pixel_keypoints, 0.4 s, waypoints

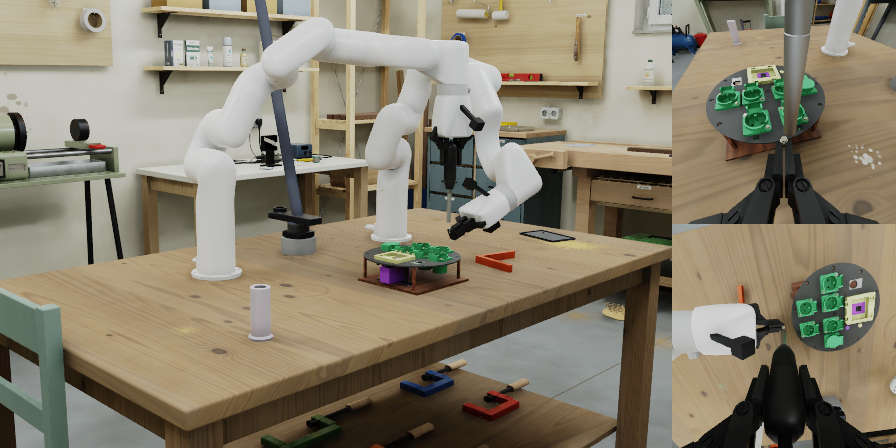R 289 -173 2030, 0 99 16, -84 8 -54, 31. L 314 17 2073, -79 51 -35, -49 -16 86, 2. Camera 498, 0 -98 -18

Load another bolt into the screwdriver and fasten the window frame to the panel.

R615332499617404495611404503 L653474500618507498621509502
